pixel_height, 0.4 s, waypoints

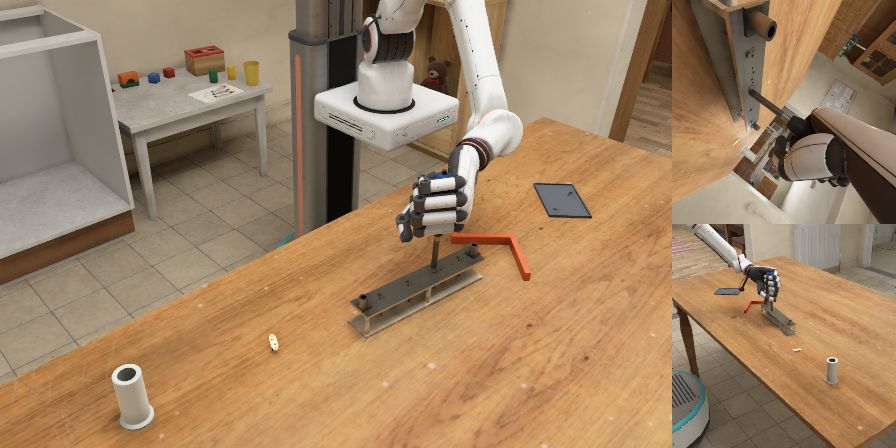R 98 552 863, -96 15 -24, 26 17 -95, 0, tips 49 92 145, 29 59 90, 8 56 92, -14 51 85, -31 49 81. Base. Camera 717, 1 55 84, 100 -1 0

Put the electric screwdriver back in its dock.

R393225165499468500500t500500500i500501497m500510494r499510494l500507492 B500500500
